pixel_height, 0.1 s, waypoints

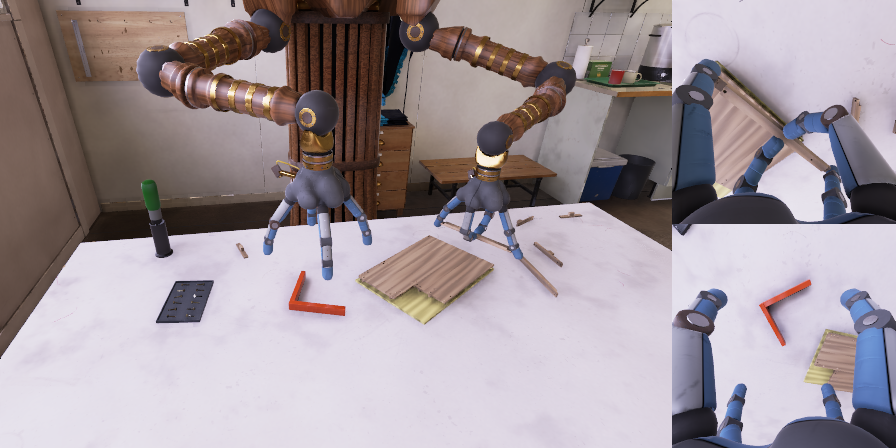R -32 462 756, 0 100 0, 98 0 19, 195, tips 0 -110 179, 109 0 179, 0 109 179, -109 0 179. L 393 565 964, 1 100 1, 71 -1 71, 7, tips 0 13 161, 118 0 176, 0 -14 161, -123 0 175. Base. Camera 629, 1 48 88, 100 -1 0

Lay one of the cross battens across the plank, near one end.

R318242168500500500500i500500500m500500500r500500500 L458243045500503501493t500492494i498500501m500512490r495500496 B501500500
